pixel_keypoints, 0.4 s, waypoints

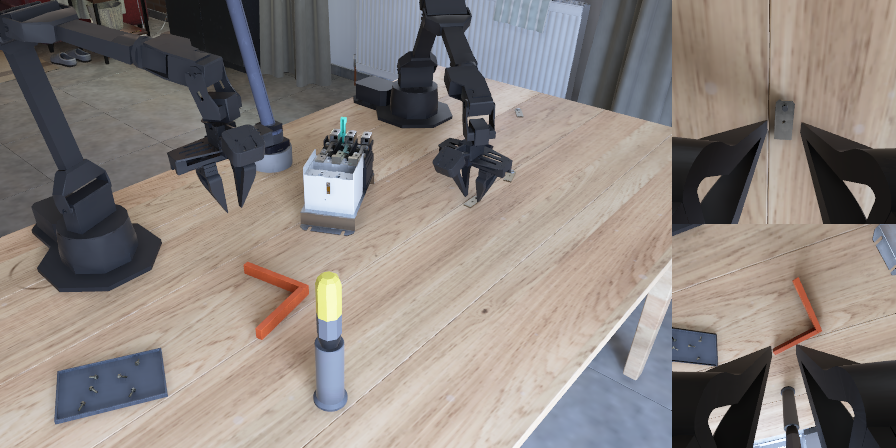R -157 -32 930, 10 87 49, 84 -34 42, 22. L 283 -61 1274, 7 80 59, 71 38 -60, 30. Camera 664, -1 -84 -54

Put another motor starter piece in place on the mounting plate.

L637387504643468505623456505
